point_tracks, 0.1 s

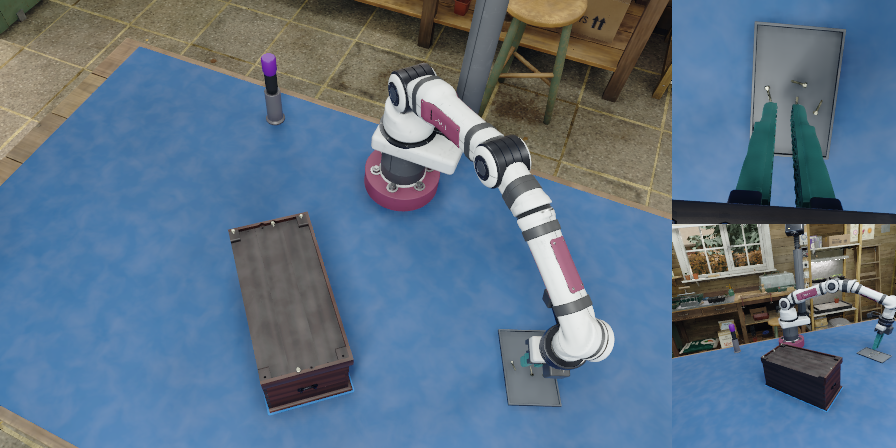R 351 246 1050, 0 36 93, 100 4 -2, 12. Camera 1068, 0 -57 -82
0: (554.3, 349.9, 0.937)
1: (522.0, 359.9, 1.050)
2: (540.0, 360.6, 1.049)

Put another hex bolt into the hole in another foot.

0: (558.2, 357.4, 0.951)
1: (526.7, 367.9, 1.062)
2: (544.6, 368.7, 1.061)
